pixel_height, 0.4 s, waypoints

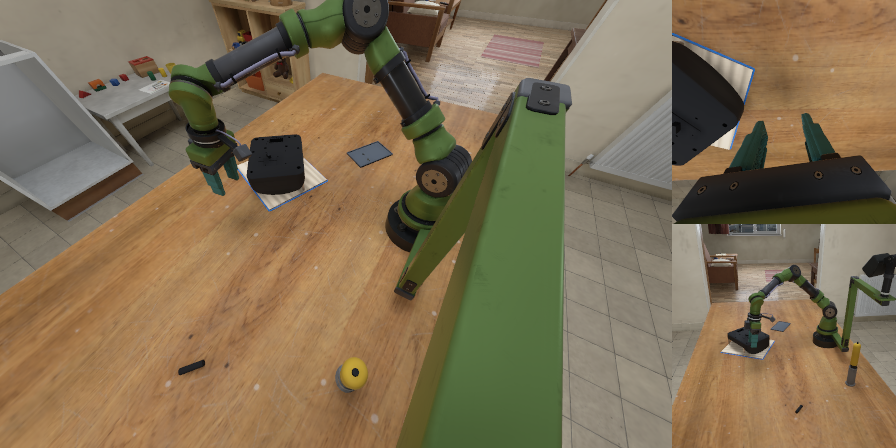R -276 392 413, -14 99 1, -31 -3 -95, 49. Camera 537, 0 81 59, 100 0 0

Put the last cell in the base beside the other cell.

R208213134493525501508
